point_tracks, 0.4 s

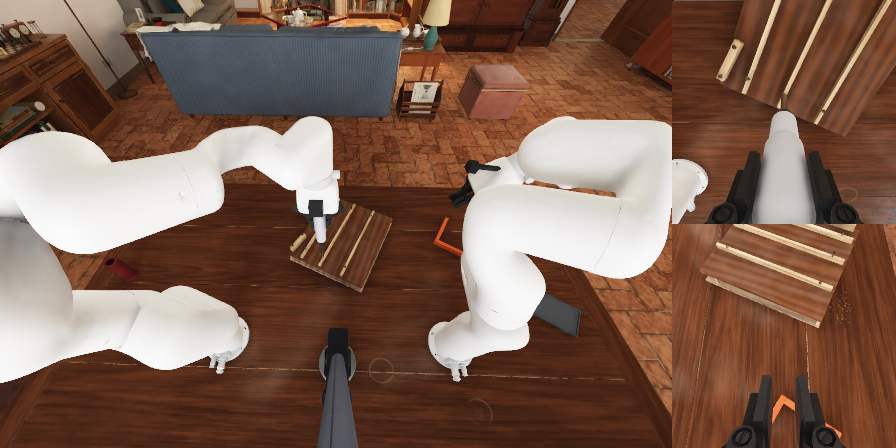R 370 -76 733, -64 44 63, 3 -81 59, 17. L -44 -12 667, 0 59 81, 100 2 -2, 34. Camera 799, 0 -59 -81
0: (502.0, 175.0, 0.657)
1: (460.6, 202.2, 0.722)
2: (457.3, 193.0, 0.744)
10: (316.0, 187.3, 0.570)
11: (328.6, 218.8, 0.666)
12: (308.8, 218.4, 0.667)

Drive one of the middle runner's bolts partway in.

10: (316.7, 187.8, 0.569)
11: (323.1, 219.2, 0.666)
12: (315.7, 219.0, 0.666)
